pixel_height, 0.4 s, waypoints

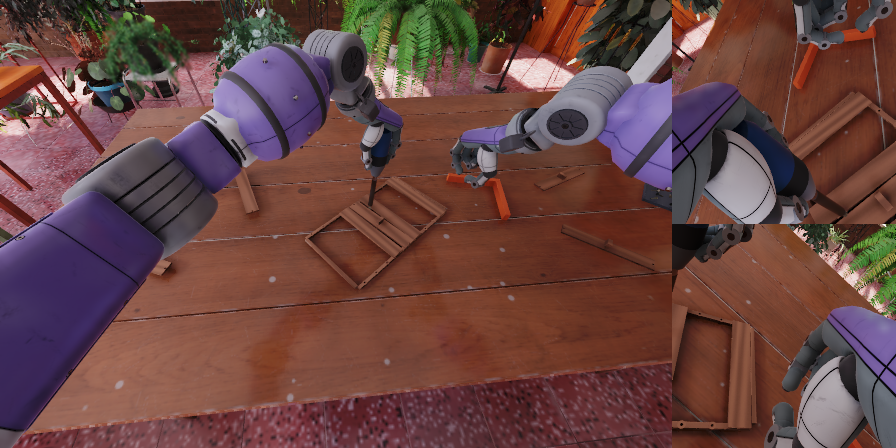R 257 351 413, 0 100 0, -29 0 96, 5, tips 17 33 107, 18 61 108, 7 44 74, -10 40 66. L 85 334 451, -4 100 -1, -82 -4 -57, 27, tips 15 -24 124, 21 -67 124, 4 -65 123, -12 -66 122. Base. Head -5 50. Camera 484, 0 77 64, 100 0 0

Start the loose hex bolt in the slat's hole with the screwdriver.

R462178133500500500499t500500500i500500500m500500500r500500499 L376163143500500500485t503473491i499517494m500503499r500500500 E499500
